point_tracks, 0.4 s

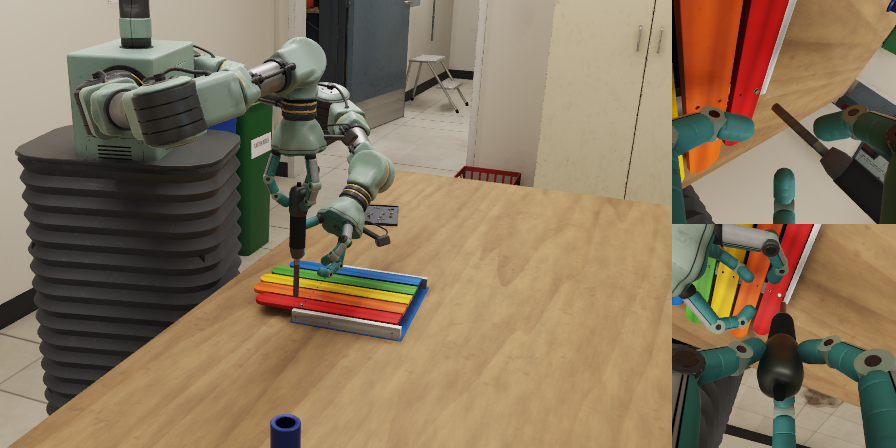R -67 -41 1371, -3 94 33, -44 28 -85, 28, tips 0 -25 144, 18 10 143, -18 11 143. L -41 77 1452, -48 77 -43, 55 -11 -82, 50, tips 0 33 134, 29 -17 133, -29 -16 134. Base. Camera 1421, 2 -94 -34
0: (297.9, 133.2, 1.331)
1: (303.6, 196.1, 1.391)
2: (290.5, 203.2, 1.350)
3: (0.000, -0.025, 0.144)
4: (0.018, 0.010, 0.143)
5: (-0.018, 0.011, 0.143)
10: (343.4, 215.2, 1.503)
11: (323.2, 262.5, 1.423)
12: (303.5, 265.2, 1.480)
13: (0.000, 0.033, 0.134)
14: (0.029, -0.017, 0.133)
15: (-0.029, -0.016, 0.134)
base: (0.000, 0.000, 0.000)

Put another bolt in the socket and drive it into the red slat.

0: (295.1, 132.1, 1.332)
1: (298.8, 196.1, 1.386)
2: (289.6, 200.9, 1.358)
3: (-0.001, -0.010, 0.138)
4: (0.004, 0.003, 0.136)
5: (-0.002, -0.001, 0.133)
10: (342.1, 213.9, 1.507)
11: (321.9, 261.0, 1.427)
12: (302.2, 263.7, 1.485)
14: (0.029, -0.017, 0.134)
15: (-0.029, -0.016, 0.133)
